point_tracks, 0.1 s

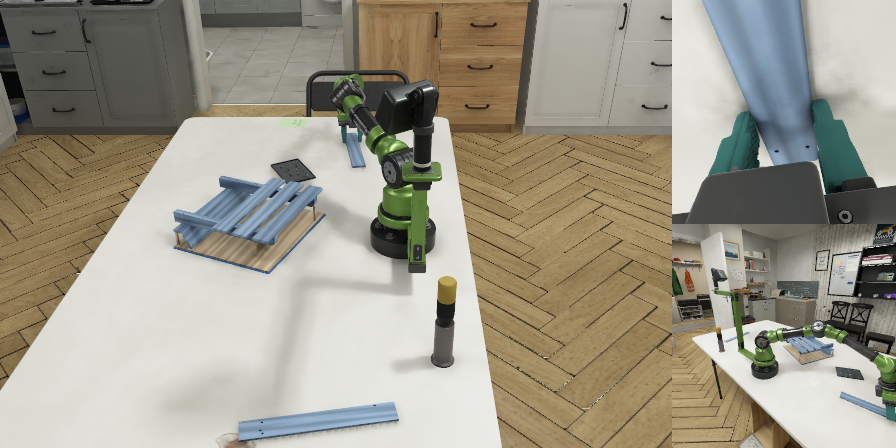R 54 -294 2306, 1 68 74, -100 8 -6, 43. Camera 971, -3 -85 -52
0: (351.3, 108.5, 2.218)
1: (360.1, 136.1, 2.308)
2: (341.8, 137.3, 2.305)

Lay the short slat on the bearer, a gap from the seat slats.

0: (350.0, 105.1, 2.207)
1: (356.6, 132.8, 2.298)
2: (341.3, 134.5, 2.291)
